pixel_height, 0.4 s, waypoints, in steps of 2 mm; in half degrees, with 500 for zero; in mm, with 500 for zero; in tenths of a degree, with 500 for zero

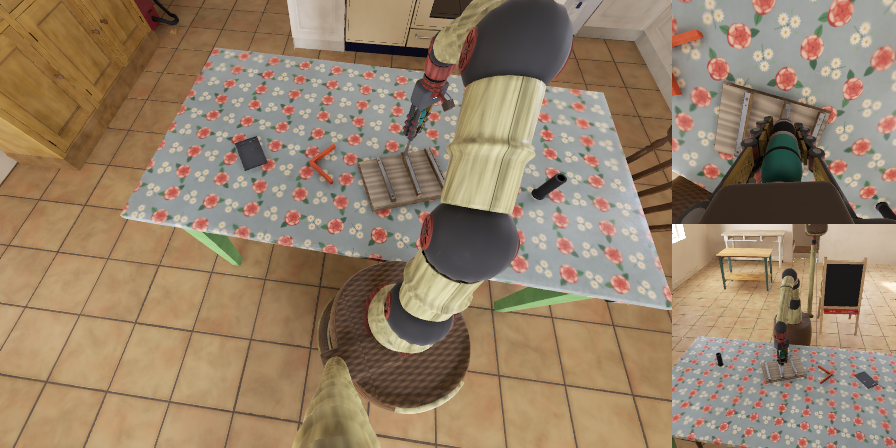R 271 692 659, -1 100 -1, 86 2 51, 34. Base. Camera 1623, 0 92 40, 100 0 0

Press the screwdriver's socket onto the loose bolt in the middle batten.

R414129466500500500466 B500500500
